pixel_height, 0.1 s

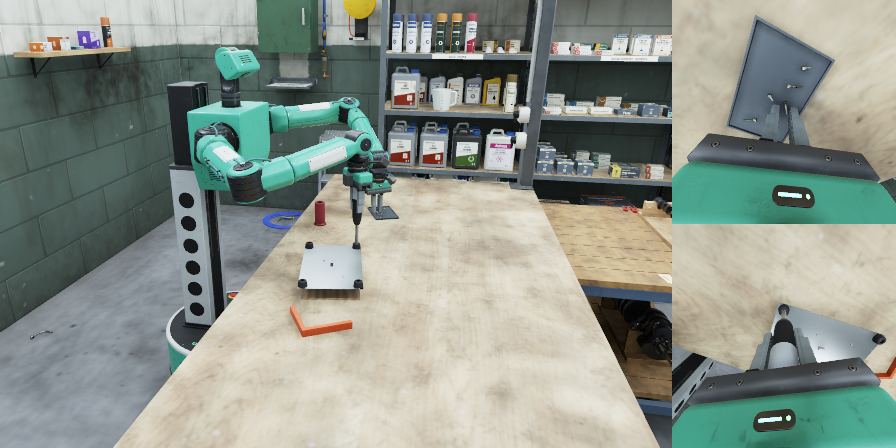R 67 539 1614, 0 100 0, 44 0 -90, 31. L 168 704 2082, 0 100 0, -91 0 -42, 14. Base. Camera 720, 0 35 94, 100 0 0

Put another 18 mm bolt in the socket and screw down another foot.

R356208176500500500490 L376209014500500500500 B500500500
